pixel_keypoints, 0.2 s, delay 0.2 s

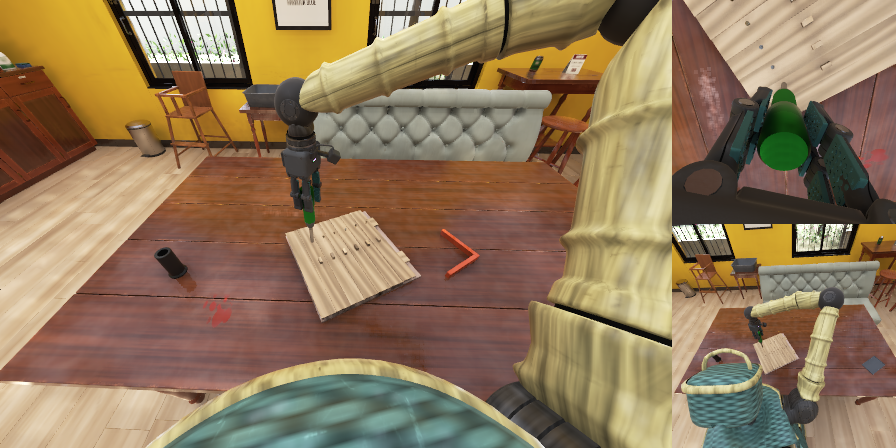R -75 -66 594, 0 73 69, -36 64 -68, 36. Base. Camera 549, 0 -72 -69

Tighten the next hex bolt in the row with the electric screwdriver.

R466402506472461485469467526 B500500500
